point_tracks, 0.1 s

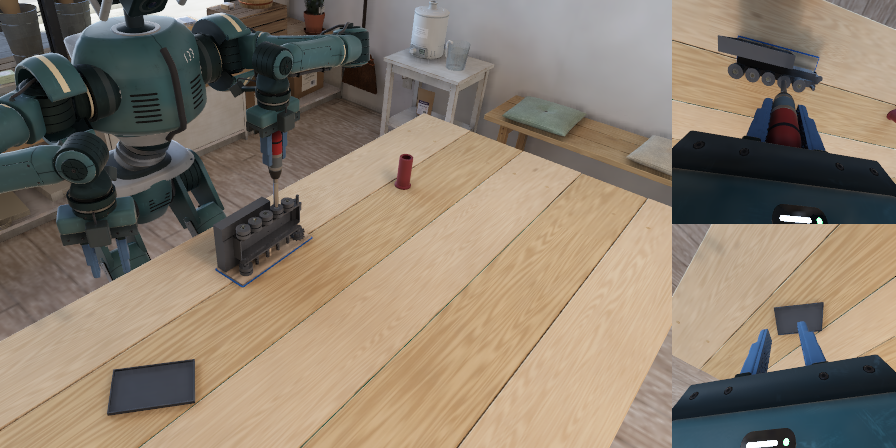R -378 72 919, -4 80 59, 95 -15 28, 36. L -131 -145 1165, -5 78 62, 62 -46 64, 31. Base. Camera 850, 4 -80 -60
0: (94.5, 207.0, 0.847)
1: (92.1, 268.6, 0.911)
2: (127.6, 262.7, 0.926)
10: (272.4, 103.0, 1.090)
11: (281.4, 150.4, 1.181)
12: (264.9, 159.5, 1.148)
base: (0.000, 0.000, 0.000)

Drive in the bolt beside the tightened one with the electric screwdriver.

0: (94.5, 207.0, 0.847)
1: (92.1, 268.5, 0.911)
2: (127.6, 262.6, 0.926)
10: (272.5, 102.9, 1.091)
11: (276.2, 153.2, 1.170)
12: (269.7, 156.7, 1.158)
